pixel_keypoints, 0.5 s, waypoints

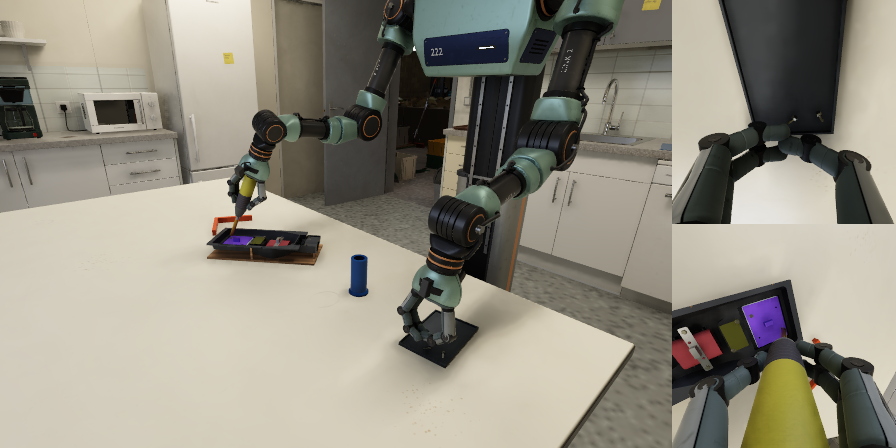R -267 -66 1064, -40 79 46, -84 -52 15, 28, tips 0 -24 145, 12 21 146, -12 21 146. L 157 213 678, -17 93 32, 63 35 -69, 0, tips 0 3 128, 12 -3 130, -12 -3 130. Base. Camera 1221, 0 -94 -35

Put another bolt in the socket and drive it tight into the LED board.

R419410500412469501402459499t500524490i500480493m500484495 L601585500t500496498i500503498m500504498 B500500500
